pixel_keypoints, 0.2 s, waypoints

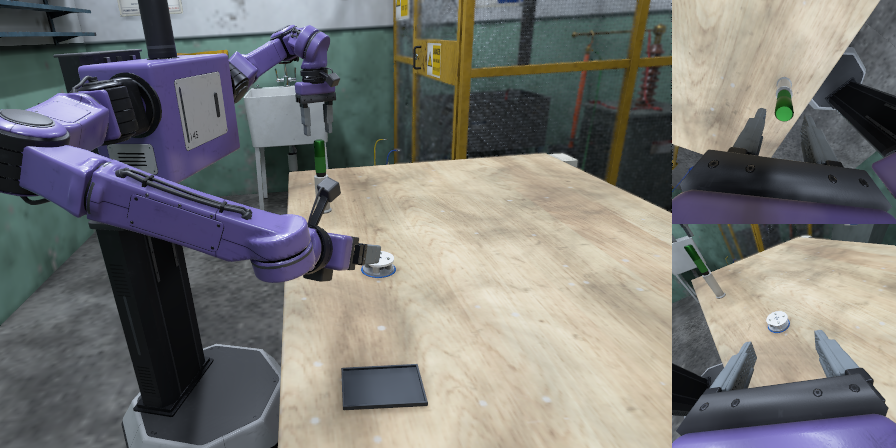R 21 42 765, 44 6 90, 89 13 -44, 82. L -48 -252 1228, 5 92 39, -92 20 -34, 50. Camera 469, -5 -92 -38

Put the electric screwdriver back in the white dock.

done
